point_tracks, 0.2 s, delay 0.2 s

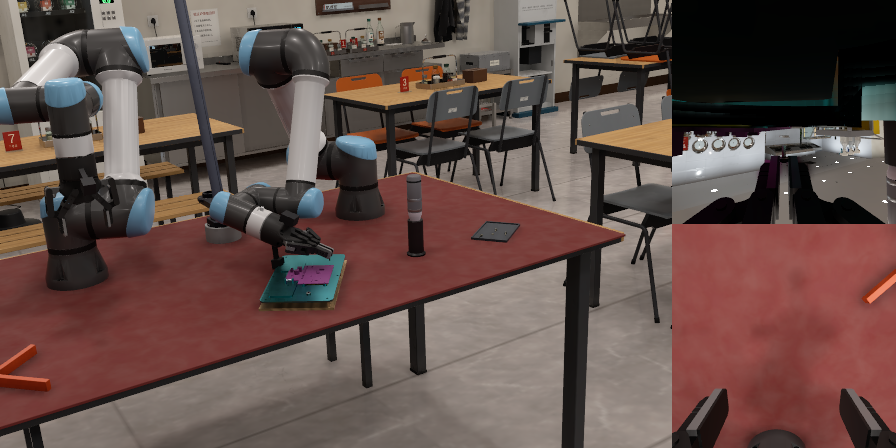R -518 1 1582, 6 95 30, -86 20 -47, 81. L -33 62 1815, 89 38 -24, 36 -29 89, 6. Camera 1427, -6 -95 -30
0: (76.2, 167.2, 1.546)
1: (109.6, 218.9, 1.605)
2: (60.2, 228.5, 1.558)
10: (277.0, 230.1, 1.844)
11: (323.2, 247.4, 1.826)
12: (319.1, 250.9, 1.803)

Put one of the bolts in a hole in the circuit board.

10: (277.1, 231.1, 1.845)
11: (322.9, 248.9, 1.825)
12: (319.7, 251.6, 1.807)
